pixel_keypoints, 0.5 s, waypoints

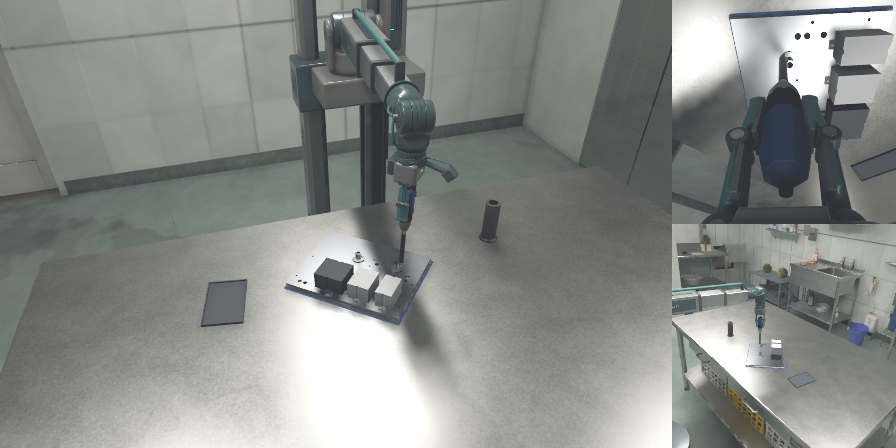R 161 -30 1173, -1 83 55, -45 49 -75, 30. Base. Camera 831, -4 -82 -57

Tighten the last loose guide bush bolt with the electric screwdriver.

R572411501570474498564487504
